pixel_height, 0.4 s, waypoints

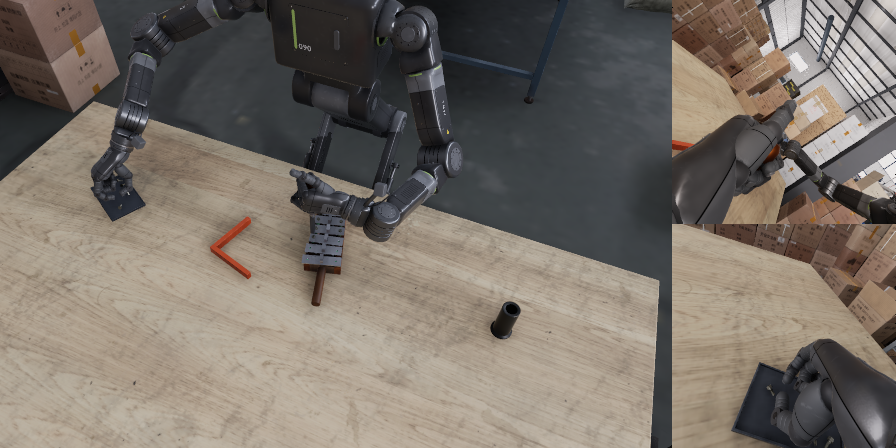R -571 1054 955, 10 96 -24, -84 -5 -54, 3, tips 17 34 106, 18 61 108, 7 44 74, -10 40 66, -21 39 59. L -75 848 863, -51 -20 83, 83 10 54, 0, tips 68 -94 79, 22 -32 70, 5 -30 61, -12 -28 58, -29 -50 72. Base. Camera 1083, 1 77 64, 100 -1 0

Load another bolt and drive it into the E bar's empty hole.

R118202018494529493499t500500501i500500500m500500500r500500499l500500500 L299167235500500500500t497498501i501497494m500497498r500498496l500500499 B500500500
